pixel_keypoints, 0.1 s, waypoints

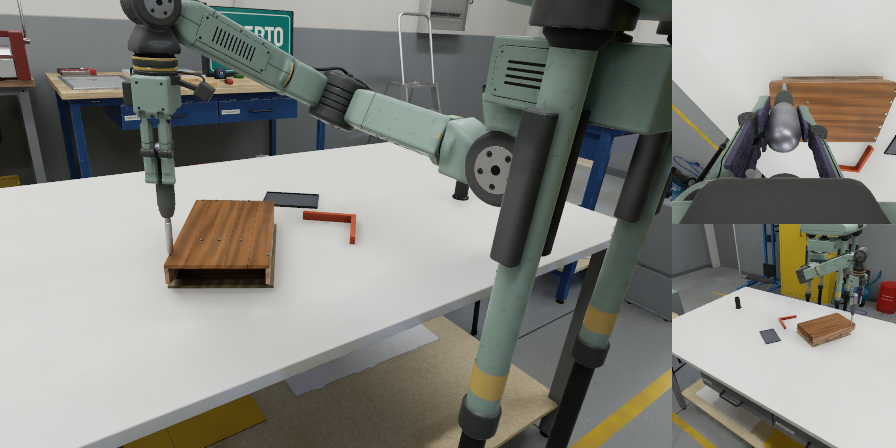R -281 -91 760, -7 92 39, -8 -39 92, 33. Base. Camera 460, 5 -91 -40

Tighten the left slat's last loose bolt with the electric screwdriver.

R321305500326423513331413491 B500500500
